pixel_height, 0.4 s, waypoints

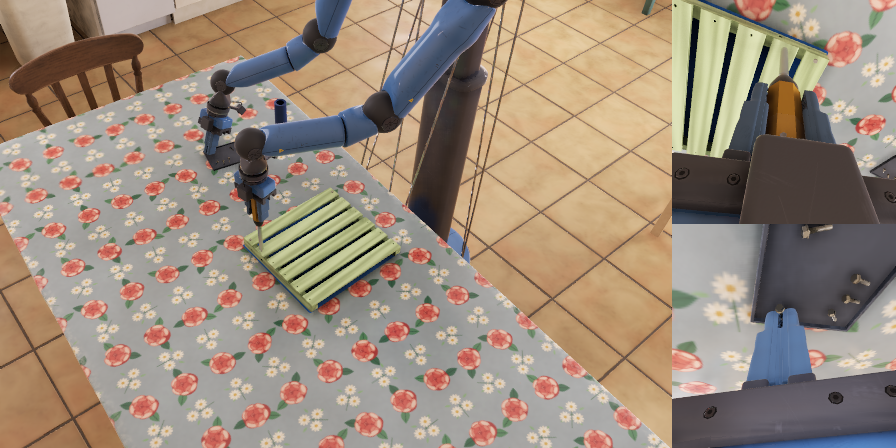R -357 1387 1576, -24 93 -29, 78 1 -63, 2. L -166 1225 1159, 0 100 0, -78 0 63, 29. Base. Camera 1414, 2 74 68, 100 -2 0

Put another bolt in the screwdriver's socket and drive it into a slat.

R213148019500500500514 L257211189500500500472 B500500500
